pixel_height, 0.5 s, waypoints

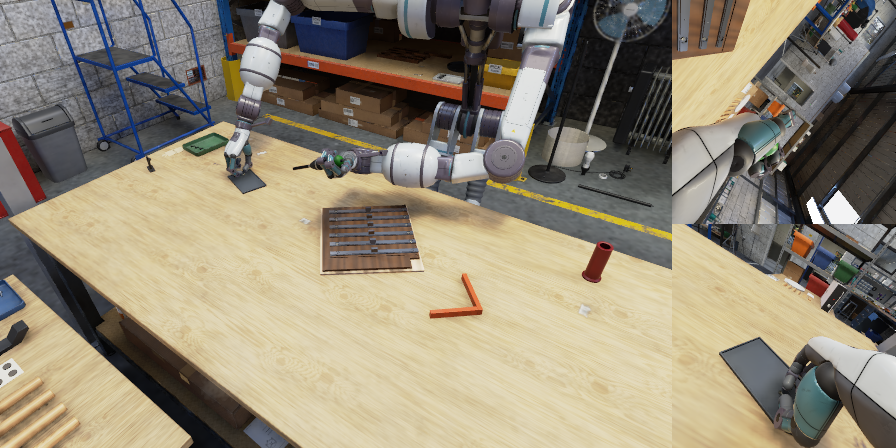R -386 837 1454, 5 100 -4, -57 -1 -82, 1, tips 24 43 133, 27 74 136, 9 54 93. L -46 549 1112, -42 -87 -26, 34 -42 84, 0, tips 85 -117 98, 31 -59 102, 7 -51 91. Base. Camera 844, -2 60 80, 100 3 0

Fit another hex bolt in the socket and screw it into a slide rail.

R242174001500500500499t500500500i500500500m500500500 L324142296500500500500t498499500i500500496m500498496 B501500500
